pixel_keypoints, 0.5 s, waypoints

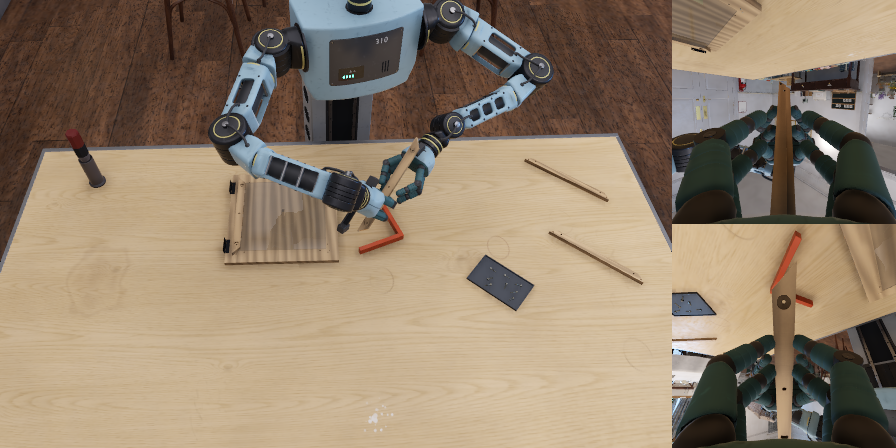R 103 -51 1289, 41 6 91, -75 -54 38, 14, tips 19 -15 130, 19 15 131, -19 15 130, -19 -15 131. L 137 -84 1309, -65 73 -21, 74 55 -38, 35, tips 19 26 131, 19 -26 131, -19 -26 131, -19 26 131. Base. Camera 1995, 1 -59 -81

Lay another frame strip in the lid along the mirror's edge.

R514457465537468470530461467t500514494i500476488m500477489r500524488 L594401521575462520555442522t500500500i500500500m500499500r500500500 B500500500
